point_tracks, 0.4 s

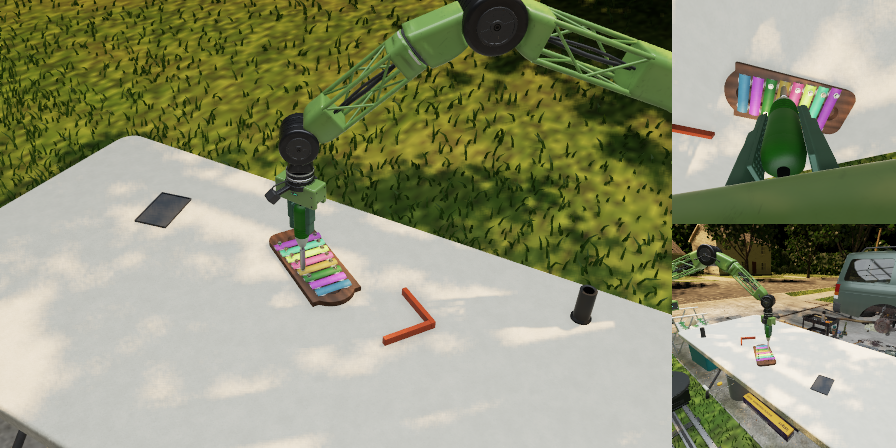R -80 12 1638, 0 81 59, -83 -34 45, 36. Base. Camera 1123, 1 -81 -59
0: (299.6, 185.4, 1.567)
1: (310.5, 232.2, 1.625)
2: (291.6, 224.2, 1.651)
base: (0.000, 0.000, 0.000)

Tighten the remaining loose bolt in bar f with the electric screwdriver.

0: (299.9, 184.2, 1.565)
1: (308.2, 229.9, 1.627)
2: (294.5, 224.1, 1.645)
